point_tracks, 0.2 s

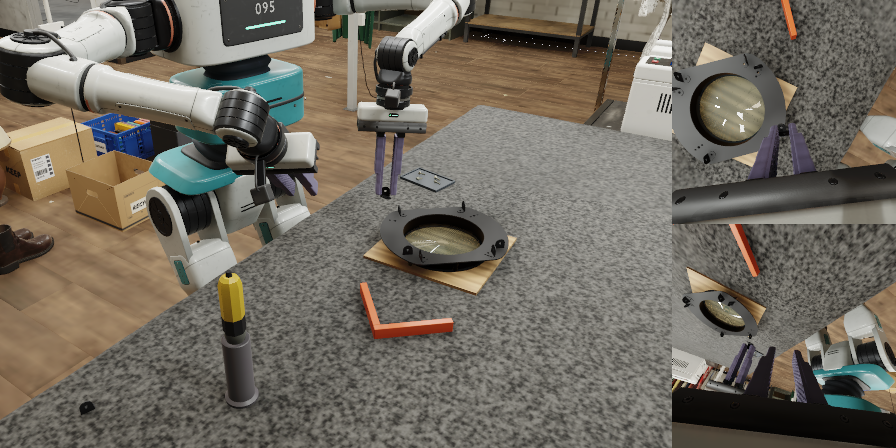R -59 -63 1013, 24 29 93, -97 1 25, 29. L 100 -72 1192, -5 92 38, -100 -3 -4, 17. Base. Camera 1400, 0 -87 -49
0: (276.7, 158.9, 0.902)
1: (314.1, 185.8, 1.007)
2: (286.6, 186.4, 1.019)
10: (389.8, 127.8, 1.146)
11: (375.6, 186.5, 1.191)
12: (394.2, 187.2, 1.193)
base: (0.000, 0.000, 0.000)

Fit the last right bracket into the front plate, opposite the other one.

0: (253.9, 166.2, 0.879)
1: (292.5, 198.2, 0.983)
2: (264.1, 200.9, 0.992)
10: (394.7, 138.3, 1.148)
11: (382.9, 194.7, 1.204)
12: (399.9, 194.0, 1.208)
